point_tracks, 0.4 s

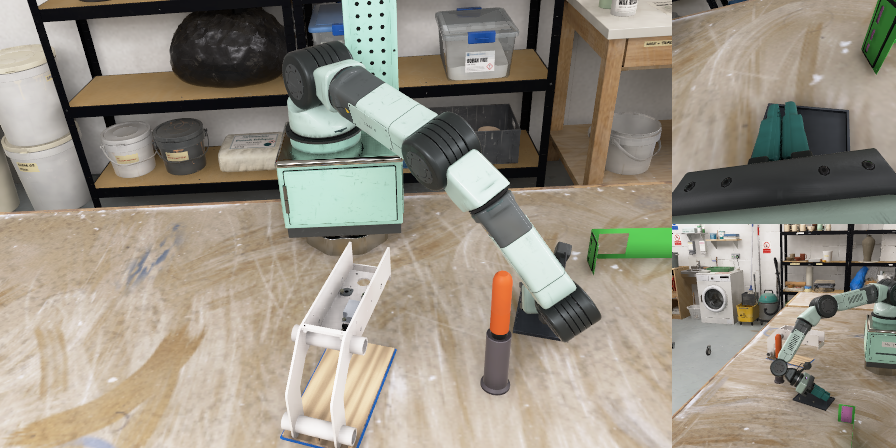R 388 121 1243, 8 -8 99, 100 -4 -9, 6. Camera 1579, -8 -84 -54
0: (551.6, 298.3, 1.124)
1: (529.0, 286.1, 1.244)
2: (542.9, 285.6, 1.242)

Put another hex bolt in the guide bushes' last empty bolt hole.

0: (552.4, 290.0, 1.114)
1: (531.1, 278.5, 1.234)
2: (541.9, 278.1, 1.232)
